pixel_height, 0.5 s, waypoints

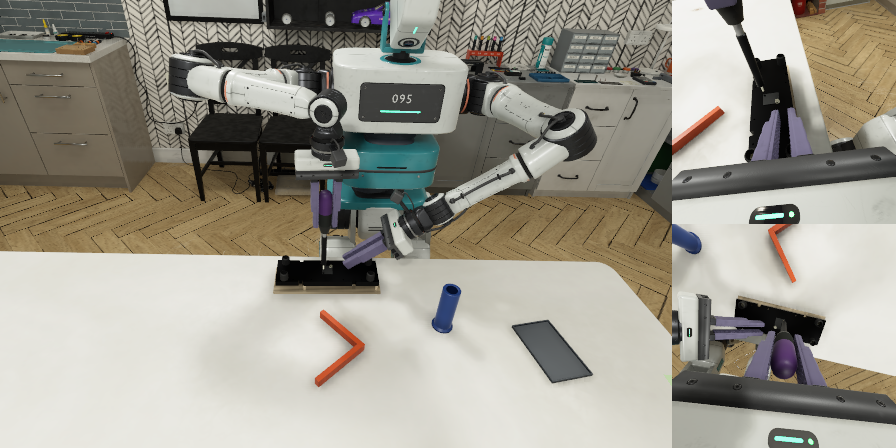R -6 519 736, 0 100 -1, -99 0 -12, 31. L 57 665 773, -79 61 -3, -3 1 100, 14. Base. Camera 718, 2 58 81, 100 -4 0

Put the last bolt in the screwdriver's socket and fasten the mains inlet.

R324224187500500500490 L348259051500500500500 B500500500
